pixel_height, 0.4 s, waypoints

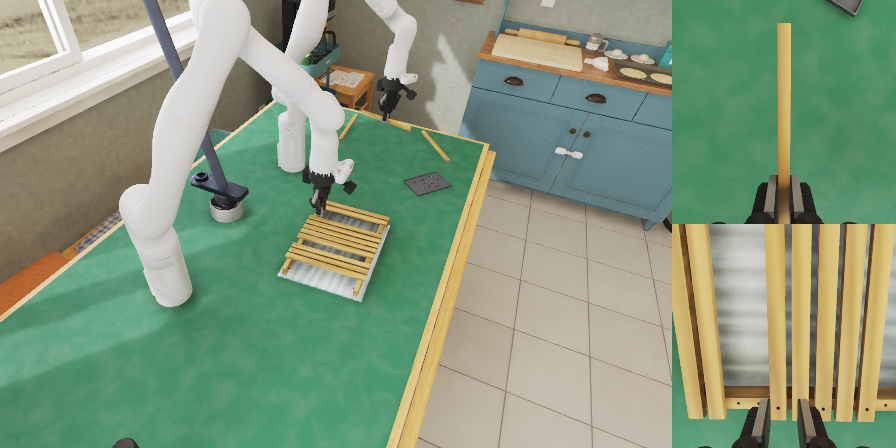R -2 780 929, -2 100 5, -34 4 -94, 19. L 230 734 1414, -6 99 -13, -60 -14 -79, 7. Camera 889, 4 67 74, 100 -5 0

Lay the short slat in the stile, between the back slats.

R320198168527503487504 L383122172483556495501
